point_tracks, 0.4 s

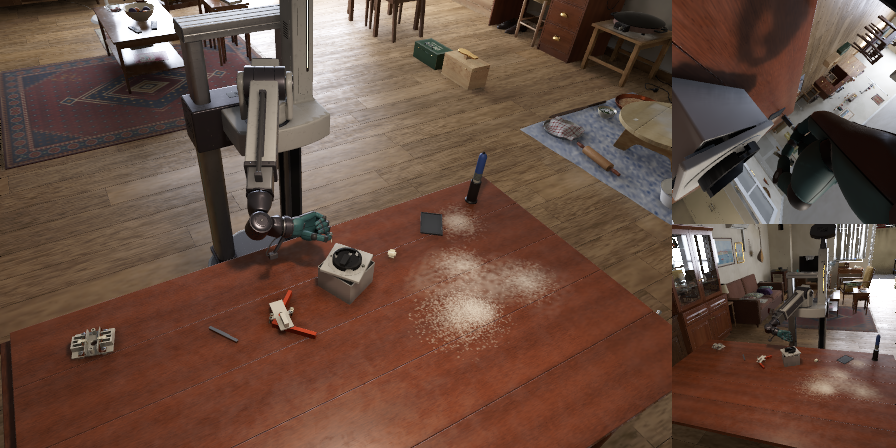R -7 40 1483, 94 28 -18, 26 -31 91, 0, tips 18 41 103, 20 54 103, 6 32 75, -8 29 67, -17 31 60. Base. Camera 1919, 3 -75 -66
0: (295.6, 225.2, 1.504)
1: (331.7, 237.4, 1.474)
2: (333.5, 235.1, 1.492)
3: (0.018, 0.041, 0.103)
4: (0.020, 0.054, 0.103)
5: (0.006, 0.032, 0.075)
6: (-0.008, 0.029, 0.067)
7: (-0.017, 0.031, 0.060)
base: (0.000, 0.000, 0.000)

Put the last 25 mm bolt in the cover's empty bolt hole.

0: (288.3, 227.1, 1.496)
1: (324.4, 239.4, 1.466)
2: (326.3, 237.1, 1.484)
3: (0.018, 0.043, 0.102)
4: (0.020, 0.052, 0.101)
5: (0.006, 0.033, 0.075)
6: (-0.008, 0.029, 0.066)
7: (-0.016, 0.031, 0.060)
